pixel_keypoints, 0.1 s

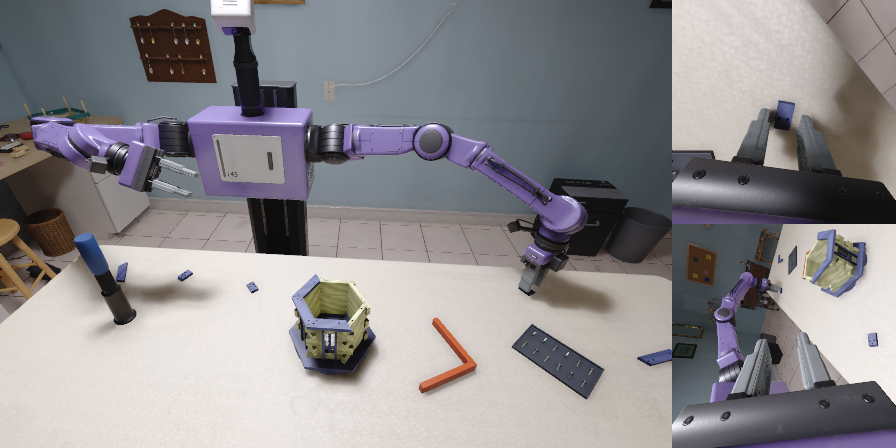R -317 -87 686, 93 34 14, -35 94 5, 33. L 509 153 835, -1 83 56, 88 -26 40, 33. Base. Camera 620, 1 -83 -56

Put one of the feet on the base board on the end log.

R296408500 L707540512697588511684598511
